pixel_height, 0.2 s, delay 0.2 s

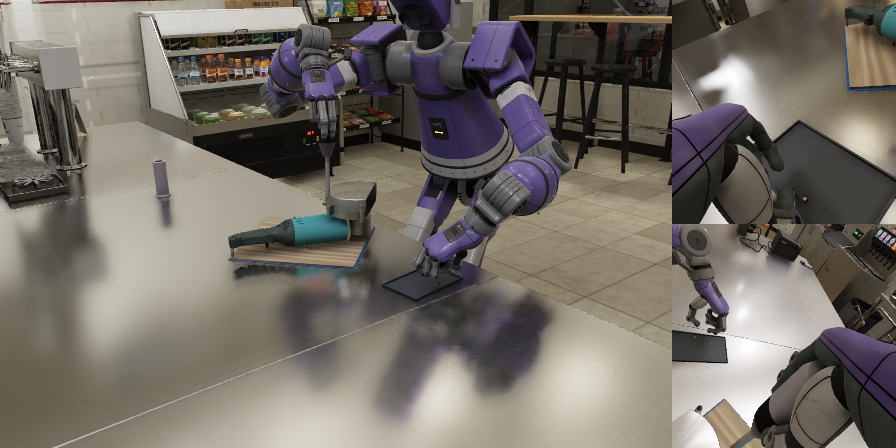R -27 285 1385, 3 100 -3, 9 -3 -100, 29, tips 16 22 124, 24 65 125, 6 66 126, -10 43 55. L 194 539 1155, -6 95 31, 96 -4 28, 11, tips 17 -29 106, 18 -65 108, 7 -44 74, -10 -40 66. Base. Camera 572, -1 34 94, 100 2 0

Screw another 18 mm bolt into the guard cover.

R326131285500500500485t503531490i498486495m499486494r500500500 L436274033500500500501t500500500i500500499m500500499r500500499
